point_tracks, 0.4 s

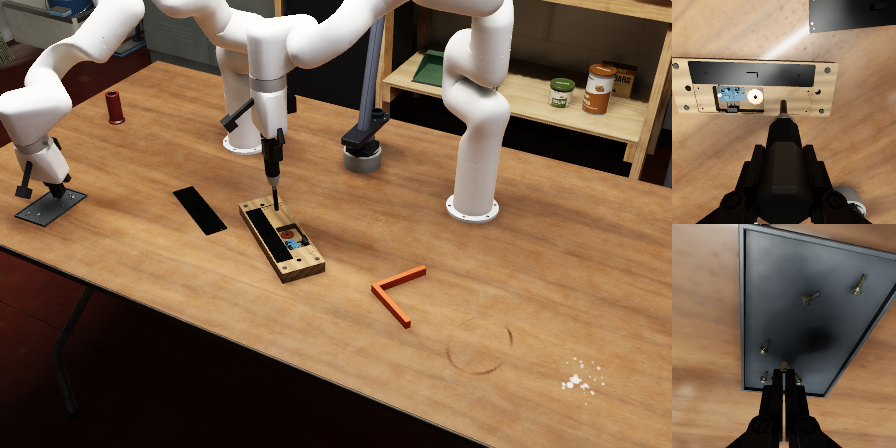R -676 -88 1840, 8 64 77, -96 -17 23, 2. L -140 -166 1660, 0 81 59, -44 -53 73, 30. Camera 1049, 0 -81 -58
0: (37.1, 151.4, 1.748)
1: (59.7, 187.4, 1.837)
2: (51.9, 186.0, 1.842)
10: (268.1, 97.0, 1.590)
11: (266.7, 141.7, 1.679)
12: (275.3, 152.1, 1.642)

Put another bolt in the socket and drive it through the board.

0: (37.1, 151.5, 1.747)
1: (59.4, 187.3, 1.837)
2: (52.2, 186.0, 1.842)
10: (273.5, 101.3, 1.572)
11: (273.7, 149.3, 1.649)
12: (277.2, 153.6, 1.635)
